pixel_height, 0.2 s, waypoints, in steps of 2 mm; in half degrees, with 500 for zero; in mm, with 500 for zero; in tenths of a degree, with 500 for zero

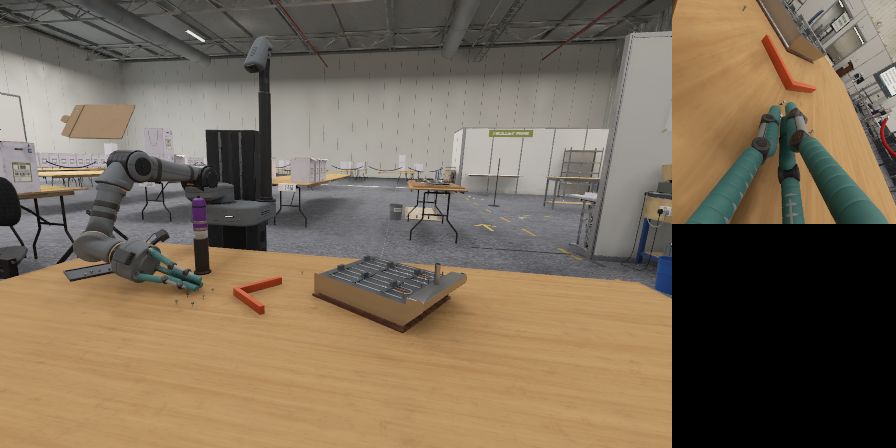R -342 304 751, 95 26 -19, 26 -96 -5, 10. Base. Camera 1086, 0 19 98, 100 -2 0

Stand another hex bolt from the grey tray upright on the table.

R194283390500500500499
